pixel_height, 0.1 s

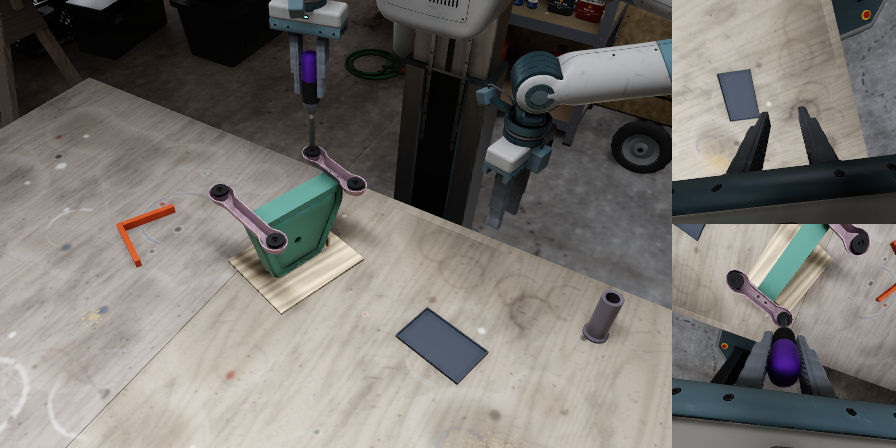R -46 623 1004, 0 100 0, -95 0 32, 33. L 291 727 772, 0 100 1, 70 -1 71, 40. Base. Camera 976, 0 70 72, 100 0 0

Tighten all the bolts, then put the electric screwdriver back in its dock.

R310089347500500500490 L502212249 B500500500
